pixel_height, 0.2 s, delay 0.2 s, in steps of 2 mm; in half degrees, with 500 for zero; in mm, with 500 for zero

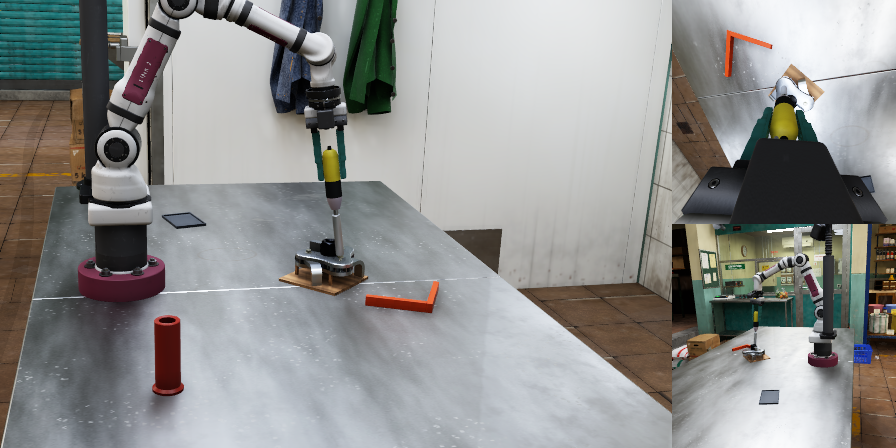R 8 391 1716, 14 99 1, -99 14 2, 33. Camera 1391, 1 28 96, 100 -4 0

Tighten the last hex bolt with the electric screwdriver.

R340173500499500511467
